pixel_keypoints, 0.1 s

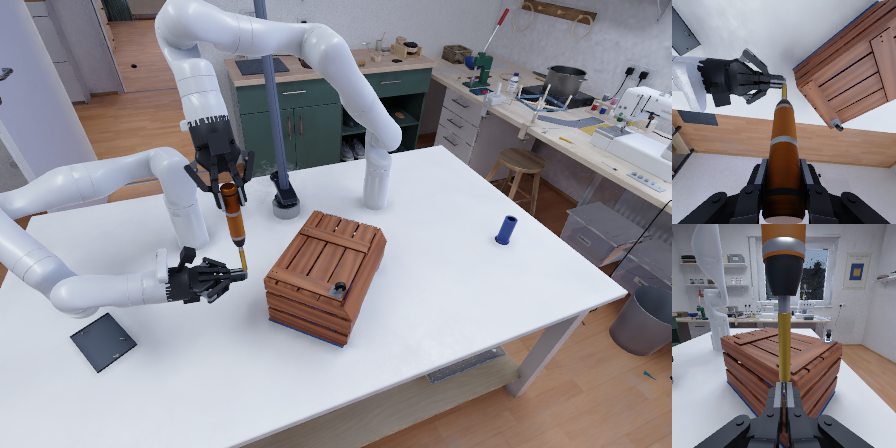R -233 119 821, 92 -9 38, 36 61 -71, 2. L -207 -54 686, 21 95 24, 87 -29 39, 31. Camera 807, 3 -77 -64

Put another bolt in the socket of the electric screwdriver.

R344586499399571496401577502 L377370506400460498389464515
